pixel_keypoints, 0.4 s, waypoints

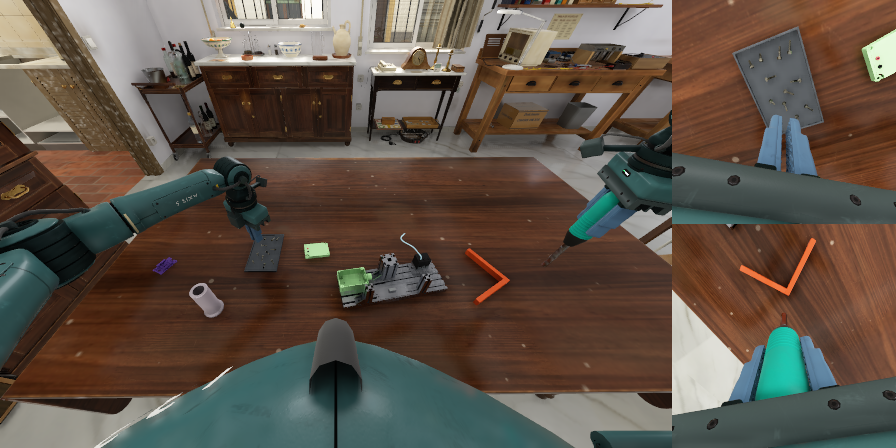R 500 -2 438, 0 71 70, 35 -66 67, 37. L -228 36 642, 0 70 71, 85 38 -37, 7. Base. Head 0 45. Camera 576, 0 -71 -71

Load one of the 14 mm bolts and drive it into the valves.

R815416494755501526751491471 L410492527427536531416535517
